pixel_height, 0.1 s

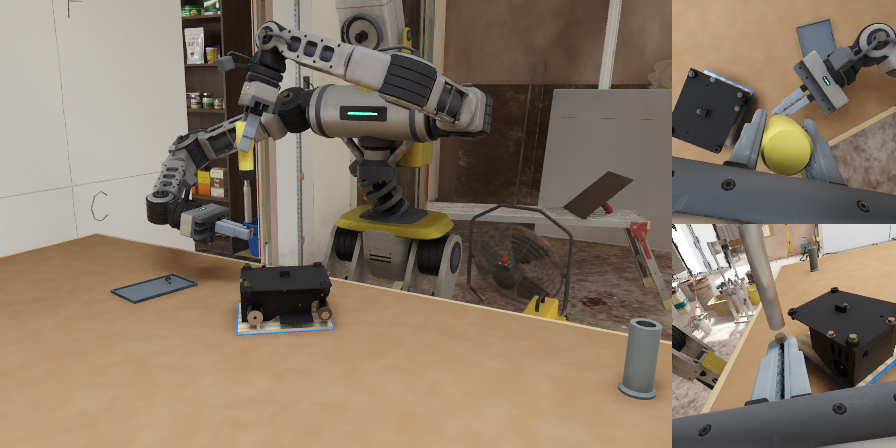R -185 292 1144, 92 18 -36, -36 0 -93, 4. L -183 111 1138, -33 94 -12, -34 0 94, 34. Base. Camera 418, 0 23 97, 100 0 0

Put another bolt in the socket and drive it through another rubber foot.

R244232126500500500496 L242147300500500500490 B500500500
